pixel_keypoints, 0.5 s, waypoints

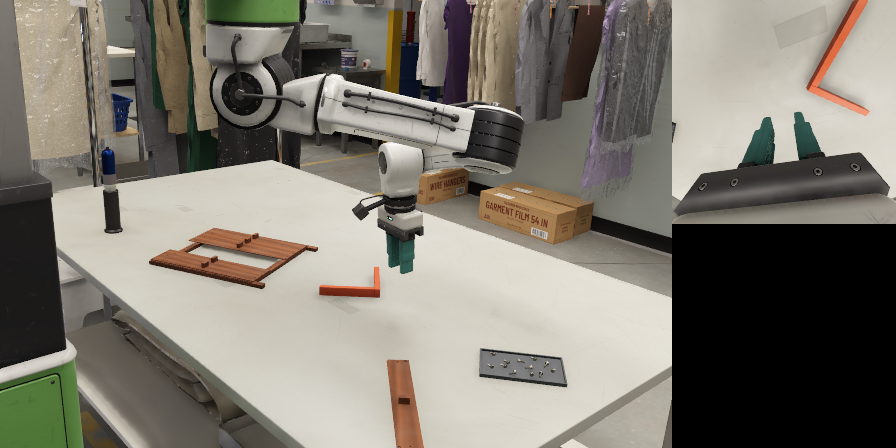R 135 83 1505, 4 93 36, -53 -28 80, 30. Base. Camera 644, 3 -95 -32

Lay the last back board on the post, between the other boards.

R600521386606619383594603390 B500500500
